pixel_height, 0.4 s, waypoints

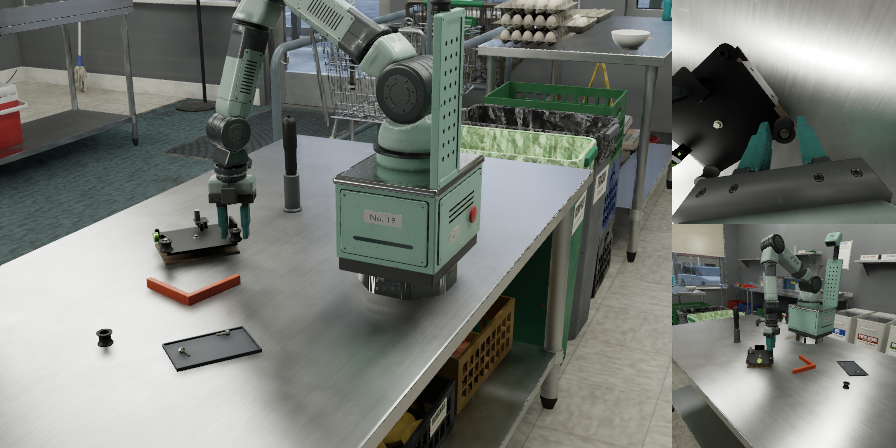R -229 663 1745, 1 100 0, 100 -1 -6, 36. Camera 713, -1 35 94, 100 2 0

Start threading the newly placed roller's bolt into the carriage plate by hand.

R233221072
